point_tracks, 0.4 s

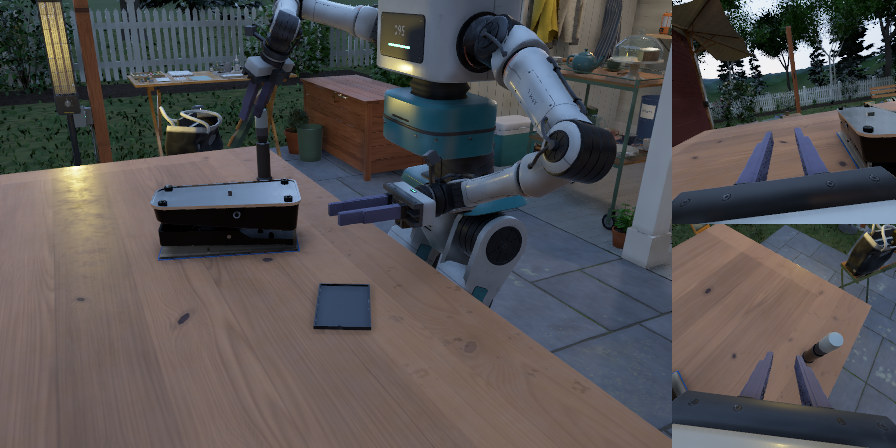R -225 -293 1498, -40 68 61, 61 -30 74, 40. L 7 -19 1040, -93 14 -34, -36 -36 86, 40. Base. Camera 1282, 0 -92 -38
0: (264.9, 74.3, 1.425)
1: (241.8, 114.2, 1.476)
2: (258.0, 110.7, 1.520)
10: (397.1, 204.0, 1.080)
11: (332.9, 207.1, 1.065)
12: (344.9, 218.3, 1.014)
base: (0.000, 0.000, 0.000)

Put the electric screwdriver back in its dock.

done
